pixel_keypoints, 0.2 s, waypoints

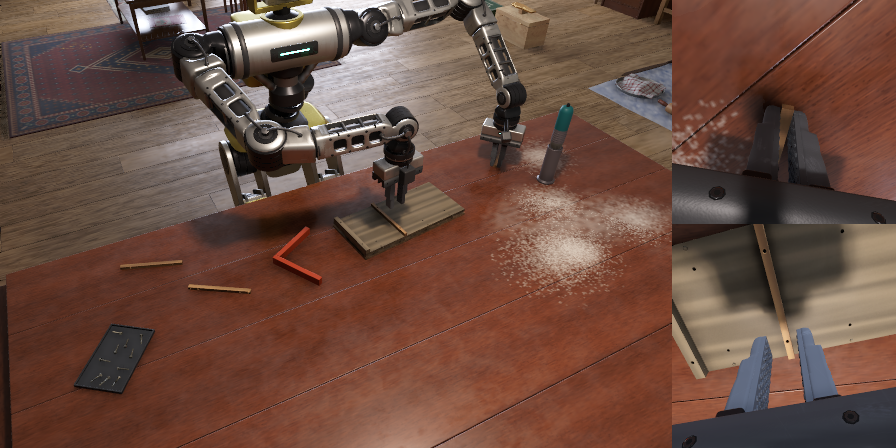R 143 -57 1277, 1 75 66, 84 -36 40, 22. L 464 -180 1542, 1 76 65, -90 -28 33, 9. Base. Camera 880, -1 -76 -65

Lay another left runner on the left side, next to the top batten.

R561401500551468500565459500 L666352499655404499662407500 B500500500
